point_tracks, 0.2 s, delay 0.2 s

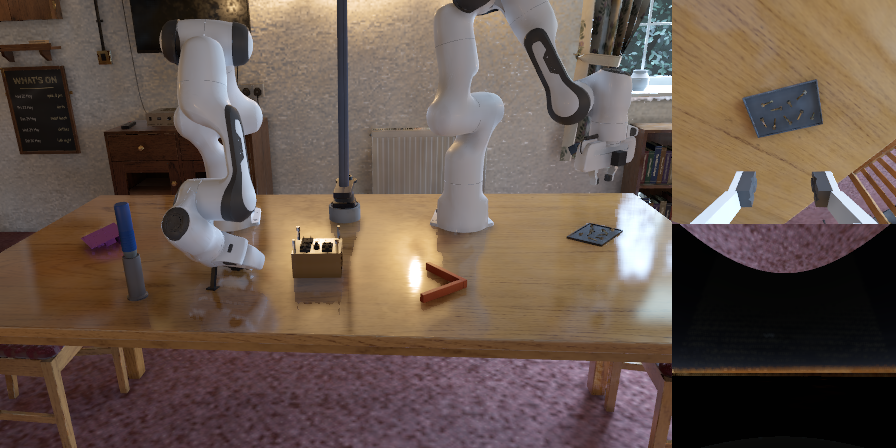R -256 103 1428, 30 37 88, -93 -9 35, 58. L 721 -124 1513, 4 94 34, 87 -20 46, 46. Camera 585, -4 -94 -34
0: (211.8, 247.4, 1.323)
1: (248.3, 264.8, 1.415)
2: (221.9, 261.4, 1.442)
10: (606.5, 133.3, 1.472)
11: (608.7, 175.5, 1.528)
12: (592.9, 179.3, 1.498)

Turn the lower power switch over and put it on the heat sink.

0: (211.9, 247.4, 1.324)
1: (241.5, 263.9, 1.422)
2: (228.7, 262.2, 1.436)
